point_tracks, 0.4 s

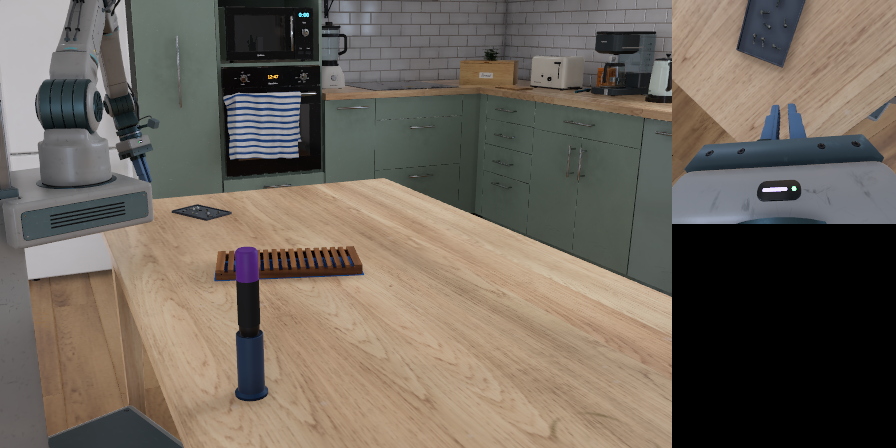R -543 -127 2038, 28 94 18, -24 25 -94, 11. Base. Camera 513, 0 -96 -27
0: (130.7, 138.1, 2.016)
1: (147.4, 177.5, 2.053)
2: (142.1, 179.7, 2.023)
base: (0.000, 0.000, 0.000)

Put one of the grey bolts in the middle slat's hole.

0: (152.0, 150.7, 2.025)
1: (172.5, 188.3, 2.057)
2: (167.4, 190.6, 2.028)
